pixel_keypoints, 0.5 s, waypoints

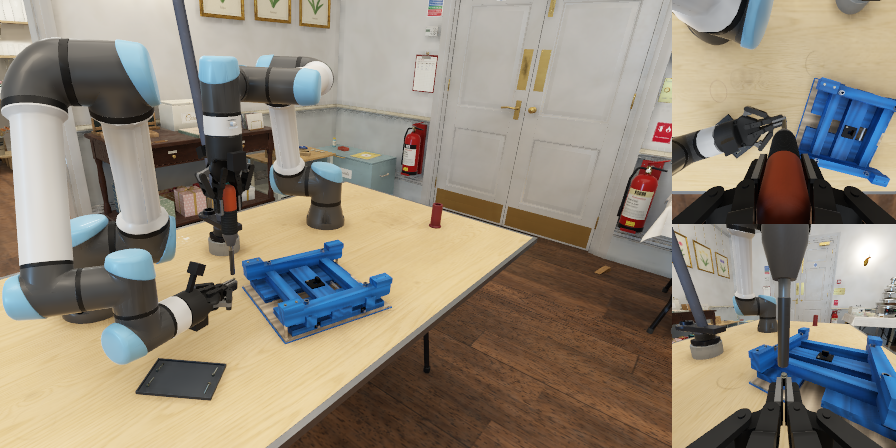R -253 148 977, 44 -23 87, 89 19 -41, 2. L -237 -48 916, -3 93 37, 68 -25 69, 36. Camera 624, 4 -92 -38

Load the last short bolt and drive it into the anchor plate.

R354621498389590497394591499 L388384498396464486388466513
